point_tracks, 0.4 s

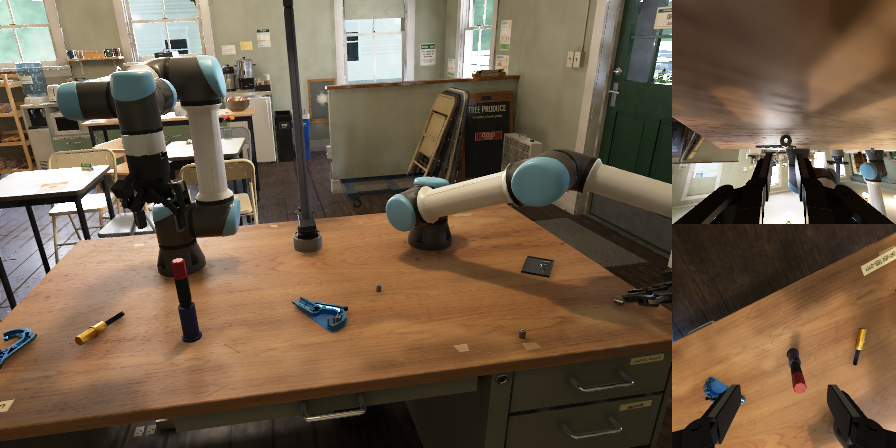R -360 0 941, 5 93 36, -96 -6 29, 85. L 751 179 1147, -47 22 86, -82 24 -51, 25. Camera 659, -4 -93 -37
0: (148.2, 165.7, 0.898)
1: (181.6, 224.6, 0.926)
2: (138.1, 221.4, 0.956)
10: (689.7, 289.8, 1.044)
11: (631.1, 297.6, 1.135)
12: (639.9, 291.7, 1.158)

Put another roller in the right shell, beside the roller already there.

0: (148.4, 165.7, 0.898)
1: (181.7, 224.6, 0.926)
2: (138.2, 221.4, 0.956)
10: (682.5, 295.4, 1.056)
11: (625.0, 301.8, 1.148)
12: (634.1, 296.0, 1.171)
